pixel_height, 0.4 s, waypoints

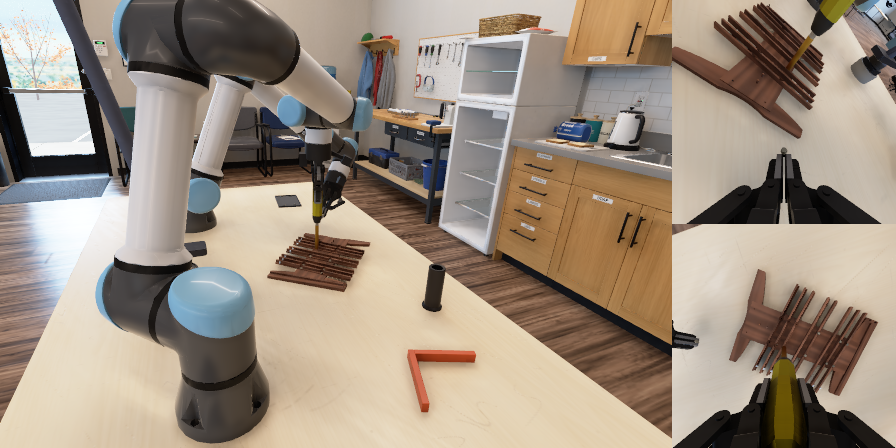R -44 327 1058, 0 100 -1, 9 -1 -100, 29. L -32 453 1254, -31 71 -63, -87 -48 -10, 2. Camera 521, 1 37 93, 100 -3 0

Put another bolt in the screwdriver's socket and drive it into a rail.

R317194188501500500490 L335220064470524468498
